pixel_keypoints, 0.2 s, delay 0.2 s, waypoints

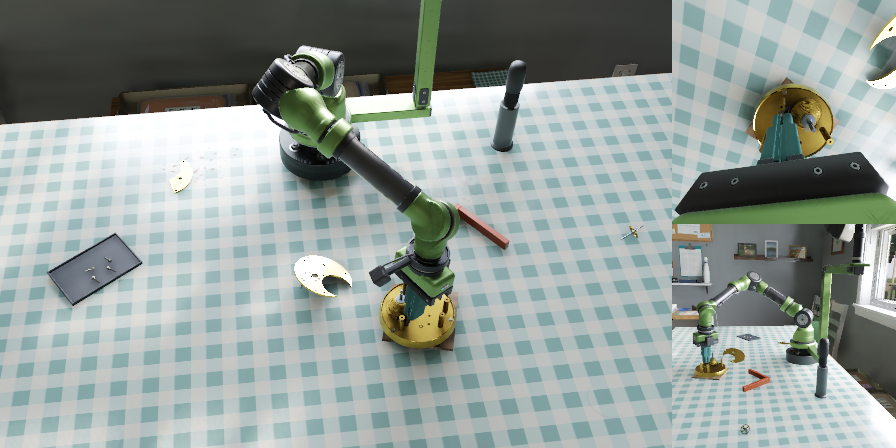R 134 146 1390, -8 69 72, -63 -59 50, 2. Camera 1974, 0 -65 -76

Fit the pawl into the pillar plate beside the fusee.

R589557501581631501575621500
